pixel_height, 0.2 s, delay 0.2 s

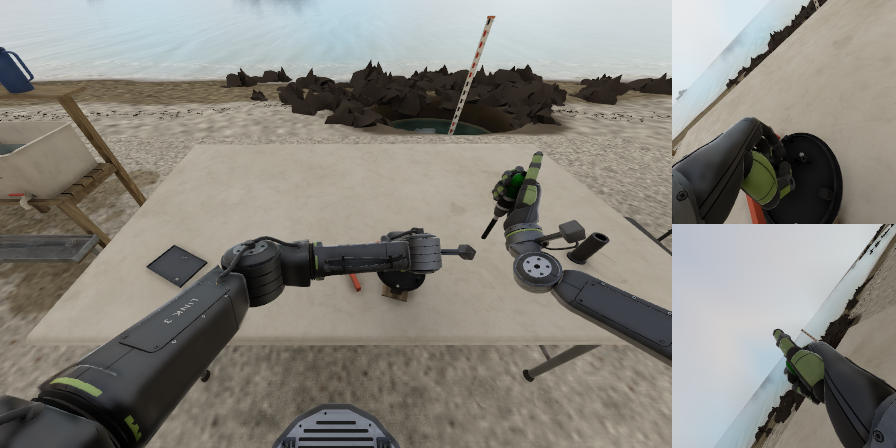R 341 292 448, -54 -20 81, 84 -22 51, 0, tips 68 94 80, 22 47 83, 6 36 71, -12 35 71, -28 43 74. L 168 532 385, 0 100 7, 1 7 -100, 1, tips 17 -34 106, 19 -56 108, 7 -45 64, -10 -42 58, -21 -41 52. Base. Head 0 45. Camera 593, 0 71 71, 100 0 0

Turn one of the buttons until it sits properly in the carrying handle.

R491172302500500500500t496502500i500499498m500502498r500501497l500500498 L397260062500505500499t501497499i501505497m500500500r500501500l500500500 B500500500
